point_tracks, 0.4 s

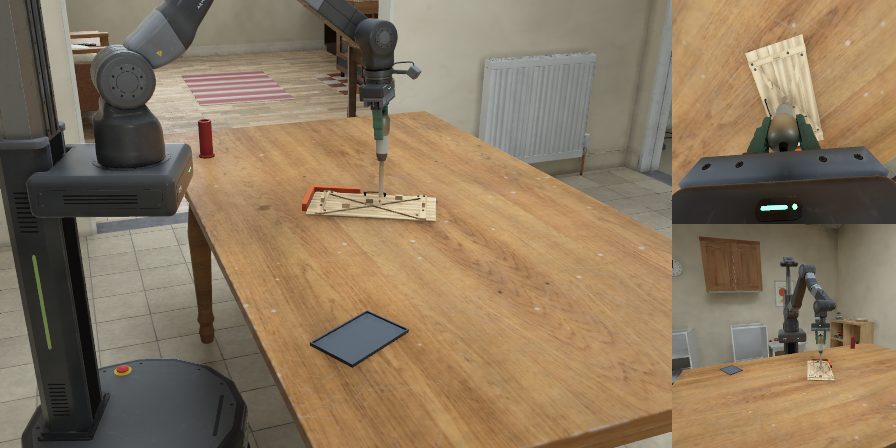R 108 -218 1710, 7 92 37, -32 38 -87, 34. Base. Camera 1420, 0 -92 -39
0: (378.0, 81.2, 1.665)
1: (383.2, 128.5, 1.733)
2: (377.2, 134.5, 1.686)
base: (0.000, 0.000, 0.000)

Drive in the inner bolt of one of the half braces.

0: (382.5, 82.8, 1.658)
1: (384.0, 131.8, 1.715)
2: (381.6, 134.3, 1.697)
